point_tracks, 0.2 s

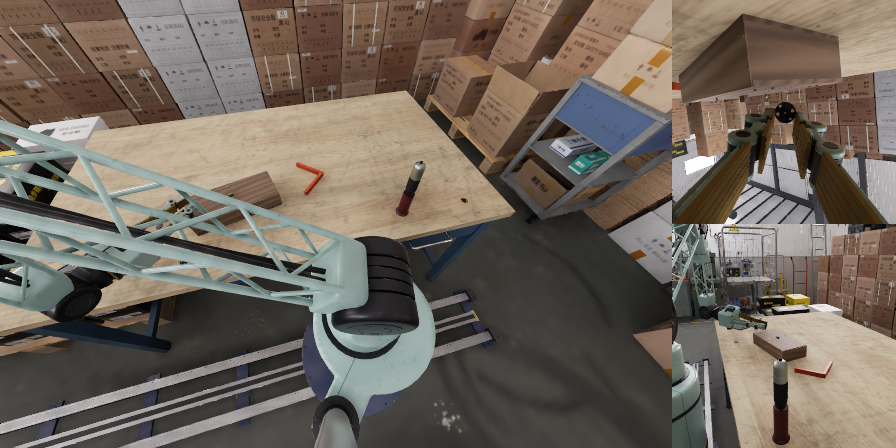R -483 -60 724, 35 -66 66, -89 -46 2, 24. Base. Camera 668, 0 -57 -82
0: (152.4, 229.5, 0.645)
1: (191.6, 207.4, 0.724)
2: (179.6, 201.2, 0.725)
base: (0.000, 0.000, 0.000)

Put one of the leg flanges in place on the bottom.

0: (167.3, 229.9, 0.671)
1: (197.3, 202.2, 0.736)
2: (187.8, 199.5, 0.740)
